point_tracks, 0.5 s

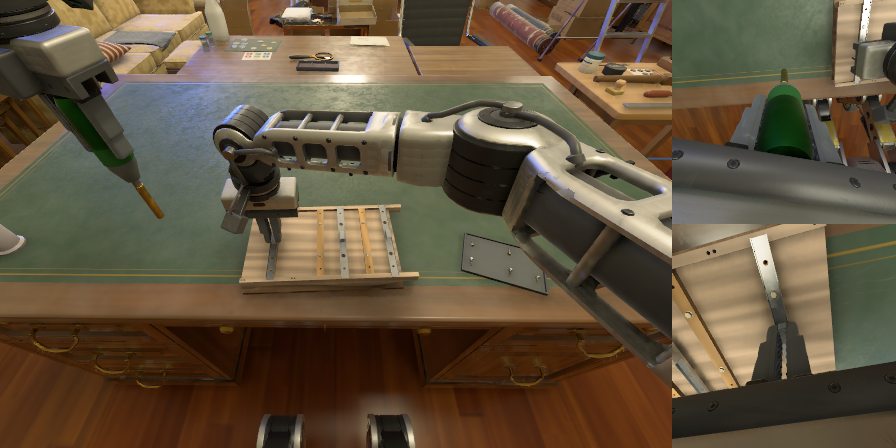R -117 21 519, 0 64 77, -100 3 -3, 7. L -287 -100 346, 0 64 77, 95 24 -20, 38. Base. Head 0 50. Camera 463, 0 -64 -77
0: (258.5, 186.3, 0.427)
1: (279.1, 233.8, 0.520)
2: (264.7, 234.2, 0.519)
10: (20.1, 28.7, 0.254)
11: (122.7, 146.4, 0.341)
12: (86.4, 138.1, 0.352)
base: (0.000, 0.000, 0.000)
head: (-0.002, 0.872)

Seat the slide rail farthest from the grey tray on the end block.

0: (258.5, 186.5, 0.427)
1: (282.6, 233.9, 0.520)
2: (261.2, 234.5, 0.519)
10: (18.9, 27.1, 0.253)
11: (110.0, 142.8, 0.343)
12: (97.4, 139.9, 0.347)
head: (-0.001, 0.872)
